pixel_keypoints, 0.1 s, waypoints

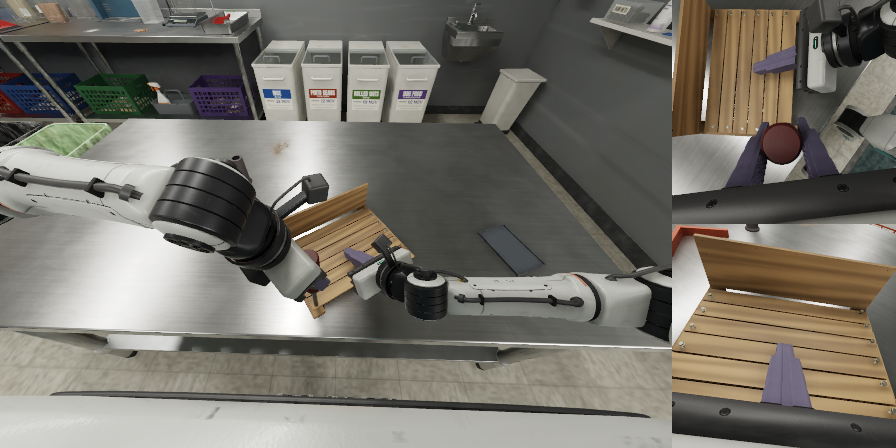R 35 78 587, -41 -13 90, 86 -40 33, 0. L -40 92 409, 25 41 88, 67 58 -46, 37. Base. Head 2 51. Camera 539, 0 -63 -77

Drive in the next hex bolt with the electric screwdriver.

R538564506509547506516542506 L449549518484587523471565504 B500500500 E504500
